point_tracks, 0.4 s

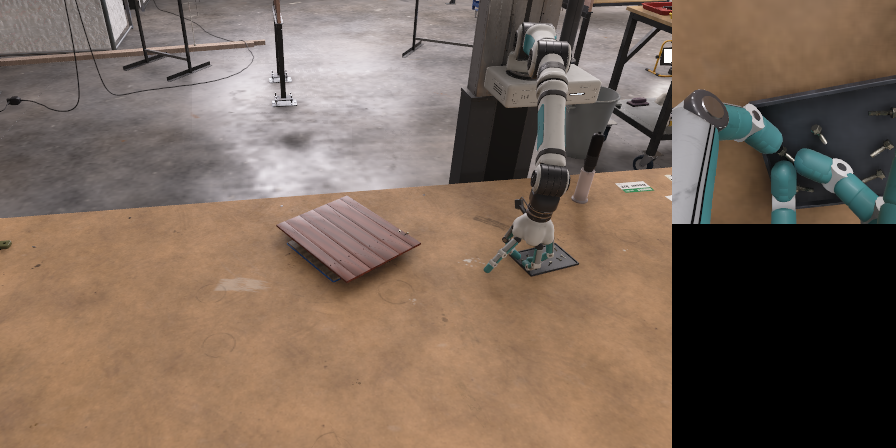R 489 99 1391, -5 80 60, 68 46 -56, 15, tips 0 -16 132, 113 -37 129, 9 12 132, -9 12 132, -112 -36 129. Base. Camera 864, 0 -83 -56
0: (533.9, 224.4, 1.319)
1: (515.6, 257.5, 1.400)
2: (527.5, 264.3, 1.381)
3: (0.000, -0.016, 0.132)
4: (0.113, -0.037, 0.129)
5: (0.009, 0.012, 0.132)
6: (-0.009, 0.012, 0.132)
7: (-0.112, -0.036, 0.129)
base: (0.000, 0.000, 0.000)

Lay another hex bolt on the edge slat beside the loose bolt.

0: (532.0, 224.3, 1.322)
1: (516.5, 259.0, 1.400)
2: (525.1, 263.6, 1.385)
3: (0.000, -0.012, 0.129)
4: (0.106, -0.034, 0.135)
5: (0.006, 0.008, 0.130)
6: (-0.006, 0.008, 0.130)
7: (-0.106, -0.034, 0.135)
